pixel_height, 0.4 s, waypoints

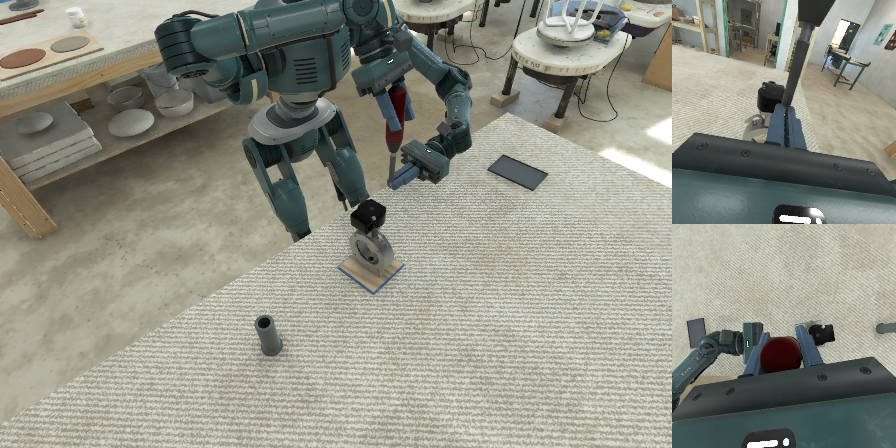R 102 443 687, 37 87 -33, -66 0 -75, 35. L 99 617 702, -78 11 -62, -62 0 78, 3. Base. Camera 836, -4 73 69, 100 5 0

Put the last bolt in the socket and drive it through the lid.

R401118392501500500465 L393181220500500500513 B500500500
